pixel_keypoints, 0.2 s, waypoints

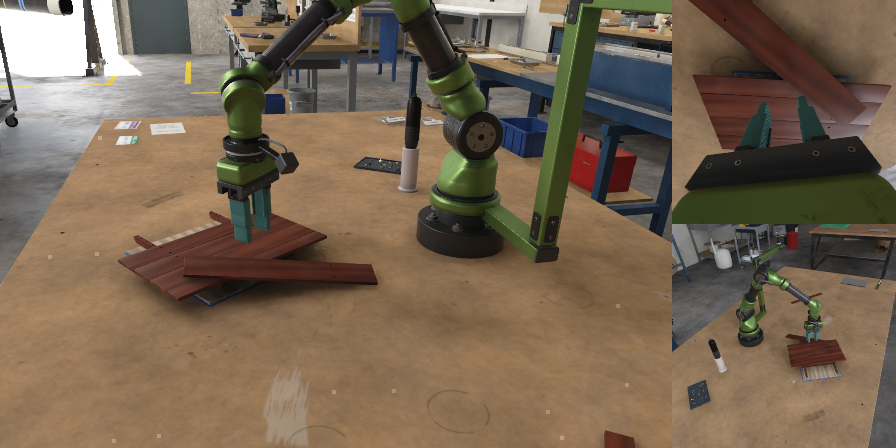R -135 6 910, 0 90 44, -50 38 -78, 39. Camera 459, 2 -92 -40

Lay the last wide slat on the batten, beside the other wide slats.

R423406483435495497416525481
